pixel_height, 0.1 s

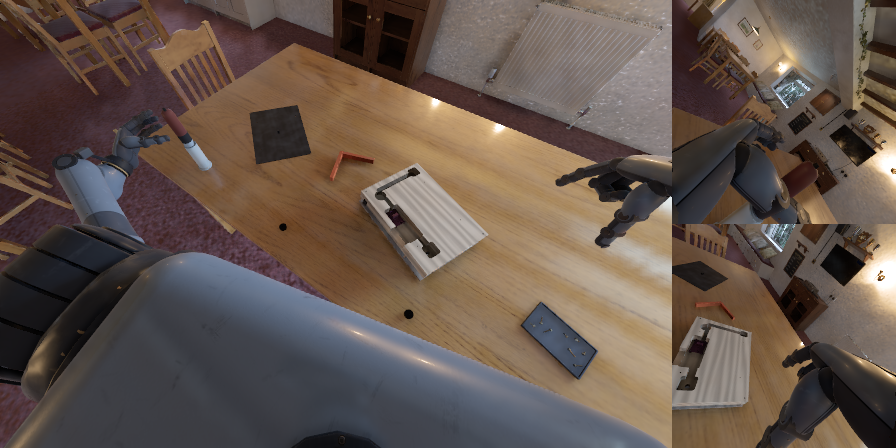R 424 329 205, -1 100 0, 2 0 100, 71, tips 17 -13 122, 29 105 123, 6 44 75, -13 40 67. L -517 455 556, 78 1 63, 63 0 -78, 96, tips 17 13 122, 29 -106 123, 6 -107 125, -18 -107 121. Base. Head 21 62. Camera 648, 0 88 47, 100 0 0

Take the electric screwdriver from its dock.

R586207319500500500501t500500500i500500500m500500500r500500500 L160131178500499500500t500500500i500500500m500500500r500500500 B500500500
